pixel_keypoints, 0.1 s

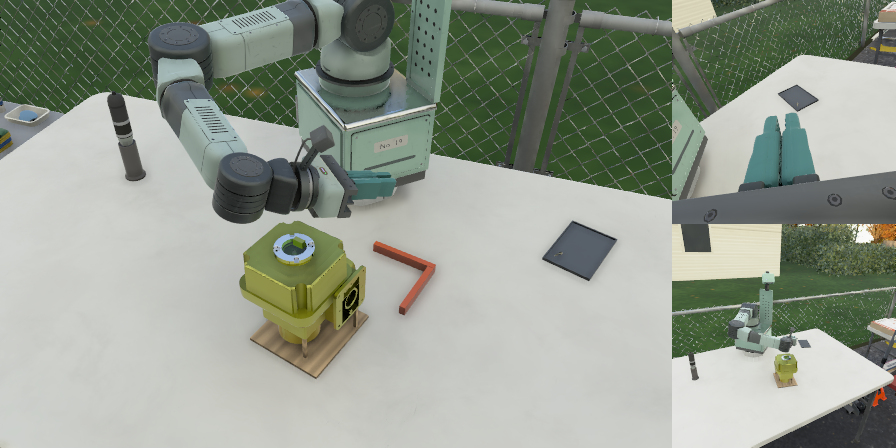R 72 -60 890, 89 -5 46, 40 59 -70, 6. Camera 810, 0 -76 -65

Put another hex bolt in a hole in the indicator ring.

R442442505517443485521455489
